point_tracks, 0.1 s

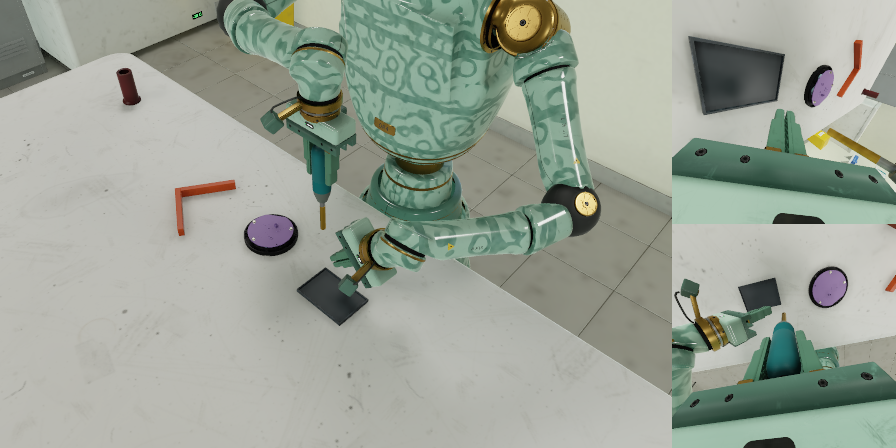R -24 -88 976, 0 71 71, -72 -49 49, 33. L 6 65 1072, -49 16 86, -48 -87 -11, 2. Camera 1630, 0 -71 -71
0: (319.2, 110.2, 0.891)
1: (332.2, 177.6, 0.963)
2: (309.7, 163.6, 0.989)
10: (373.2, 250.3, 0.969)
11: (335.2, 253.0, 1.071)
12: (340.8, 263.2, 1.074)

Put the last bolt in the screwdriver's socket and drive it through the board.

0: (319.3, 109.6, 0.891)
1: (330.0, 175.7, 0.965)
2: (311.9, 164.5, 0.986)
10: (377.4, 255.7, 0.974)
11: (333.3, 251.3, 1.069)
12: (341.2, 259.2, 1.078)
